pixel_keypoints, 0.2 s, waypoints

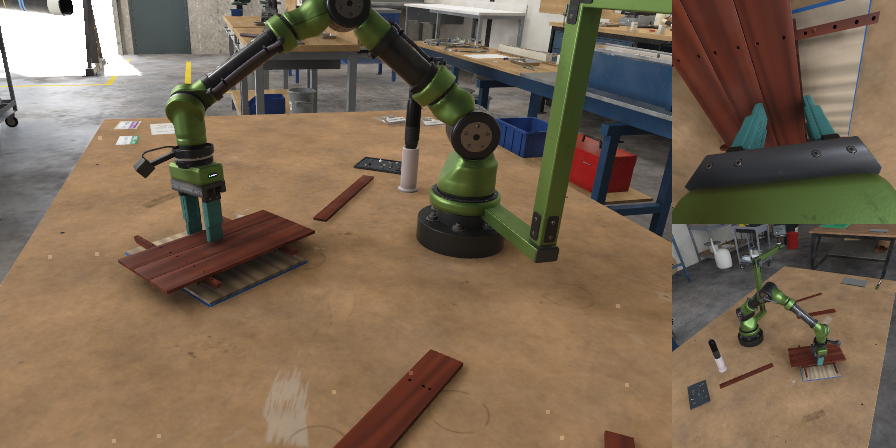R -235 11 998, 5 94 34, -74 -19 65, 52. Camera 459, 2 -92 -40

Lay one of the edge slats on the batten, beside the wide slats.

R361399498
